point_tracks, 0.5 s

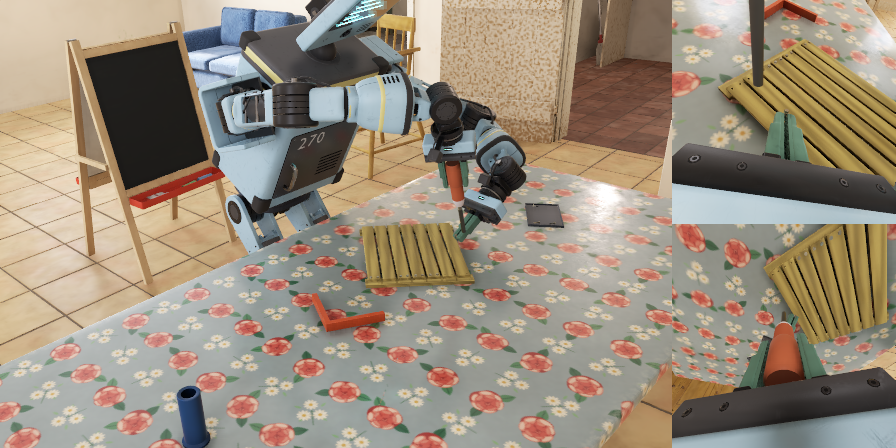R 274 -99 1516, 24 74 62, -95 4 32, 34. L 312 29 1665, -63 76 -16, -58 -32 75, 3. Base. Camera 810, -4 -90 -43
0: (447.5, 136.8, 1.441)
1: (466.5, 179.3, 1.507)
2: (442.9, 180.6, 1.524)
10: (487.0, 198.7, 1.685)
11: (455.7, 233.1, 1.674)
12: (462.2, 236.1, 1.657)
base: (0.000, 0.000, 0.000)

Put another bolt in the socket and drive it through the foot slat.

0: (450.4, 136.9, 1.445)
1: (464.5, 175.8, 1.523)
2: (455.9, 176.6, 1.530)
10: (497.0, 194.1, 1.699)
11: (471.0, 228.2, 1.662)
12: (480.0, 230.8, 1.646)
